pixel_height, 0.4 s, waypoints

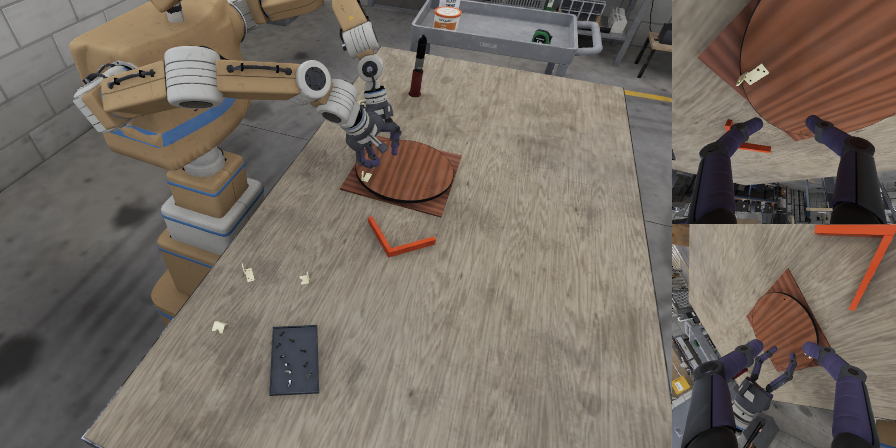R 121 615 842, 49 79 38, -71 61 -36, 46, tips 0 -33 146, 0 30 146. L 145 727 991, 22 91 -36, 80 5 60, 50, tips 0 34 146, 0 -33 147. Base. Camera 824, 1 71 70, 100 -1 0

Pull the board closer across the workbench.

R406184136457465455504t500499500i500503500 L391154091517571460501t500500500i500500500
